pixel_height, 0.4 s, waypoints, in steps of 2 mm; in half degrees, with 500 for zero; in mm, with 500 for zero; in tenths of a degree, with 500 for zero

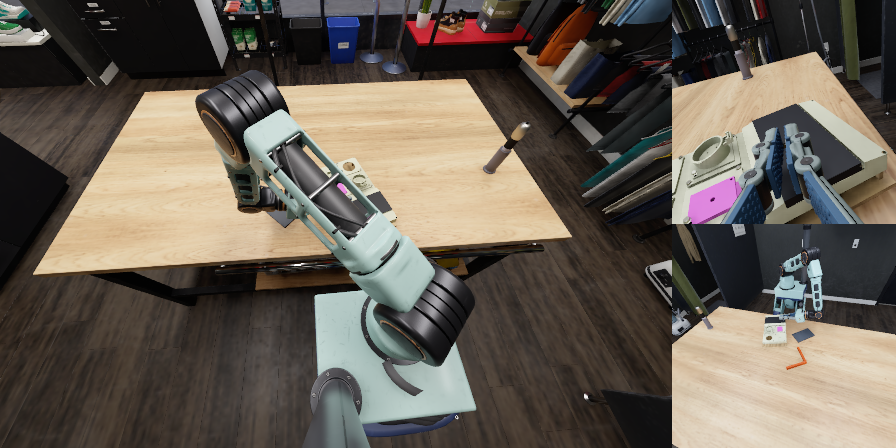R 30 574 411, 96 24 14, 14 -1 -99, 6. Base. Camera 1427, 0 87 50, 100 0 0

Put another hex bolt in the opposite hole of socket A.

R358181445496503536494
